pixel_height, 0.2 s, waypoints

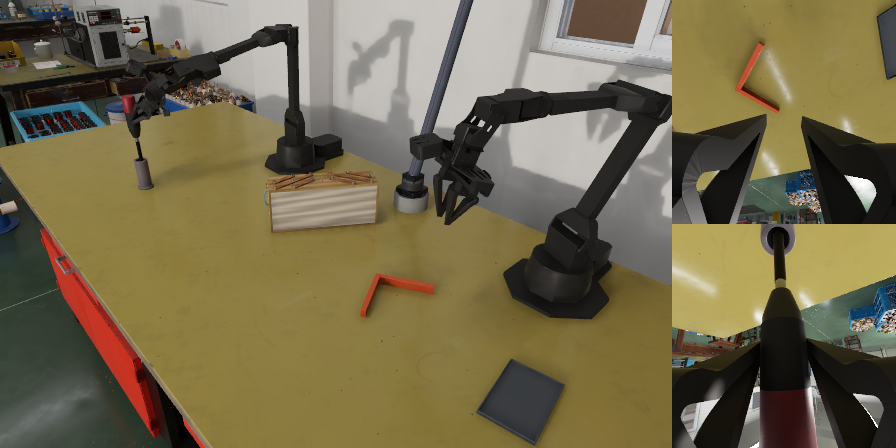R -588 445 1362, -77 62 -11, 15 1 -99, 36. L 204 434 783, -27 96 -6, 24 0 -97, 30. Camera 664, 0 50 86, 100 -1 0

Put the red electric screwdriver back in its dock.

R132121211500500500490
